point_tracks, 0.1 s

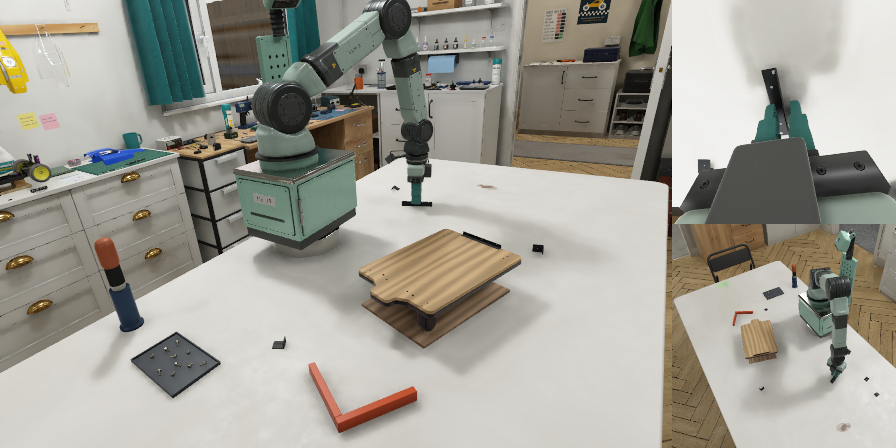R 262 -81 1326, 8 91 41, -26 42 -87, 16. Camera 517, -8 -91 -41
0: (415.7, 162.3, 1.276)
1: (416.0, 196.1, 1.341)
2: (415.0, 200.1, 1.310)

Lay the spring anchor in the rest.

0: (416.0, 163.8, 1.278)
1: (416.2, 197.4, 1.344)
2: (415.3, 201.5, 1.312)
